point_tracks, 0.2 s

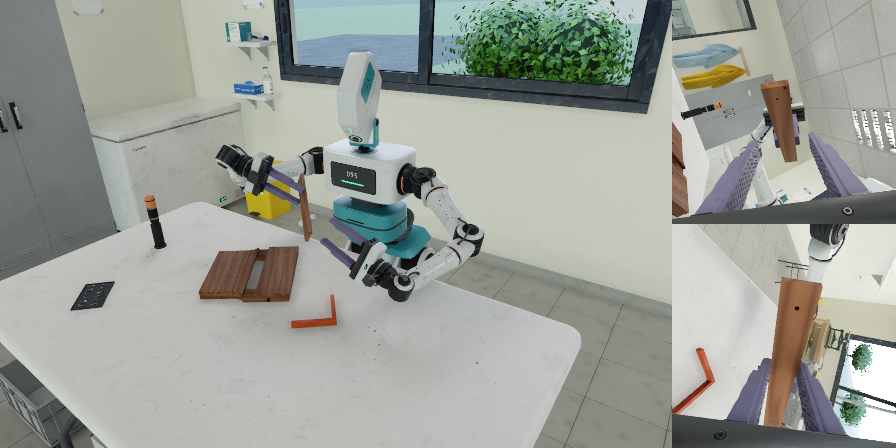R -116 -89 1473, 87 48 -13, 35 -78 -52, 35. L -17 23 1376, -74 -57 34, 35 -77 -53, 66. Base. Camera 875, -4 -90 -44
0: (264.2, 176.1, 1.488)
1: (294.6, 201.4, 1.488)
2: (300.2, 186.8, 1.459)
10: (361.0, 256.0, 1.335)
11: (334.5, 219.4, 1.353)
12: (324.0, 242.3, 1.399)
base: (0.000, 0.000, 0.000)

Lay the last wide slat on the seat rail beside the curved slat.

0: (263.7, 176.5, 1.492)
1: (294.3, 200.5, 1.487)
2: (298.6, 190.0, 1.467)
